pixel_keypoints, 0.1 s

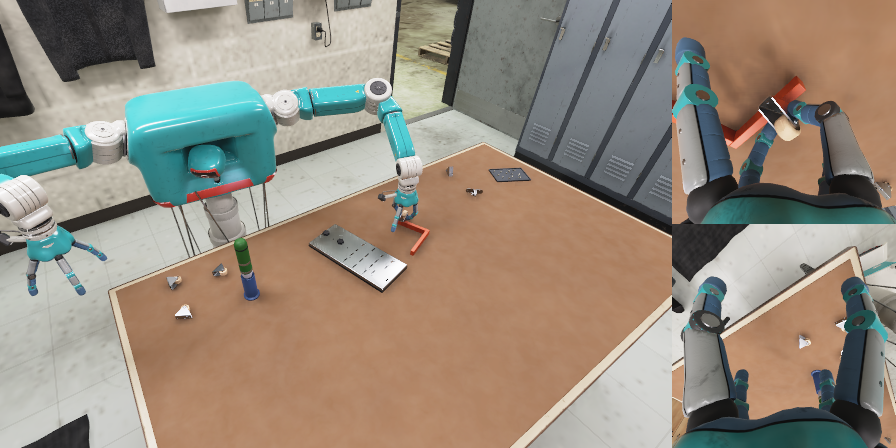R -610 113 861, 0 76 65, 70 -46 55, 126, tips 0 -73 123, 72 0 123, 0 72 123, -72 0 123. L 246 -30 1353, 6 70 71, -83 -36 43, 15, tips 0 14 124, 87 0 116, 0 -14 123, -85 0 117. Base. Camera 895, 0 -76 -65

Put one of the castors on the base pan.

R209514500 L567452494563486496568489500t500494497i500500500m500507497r497500498
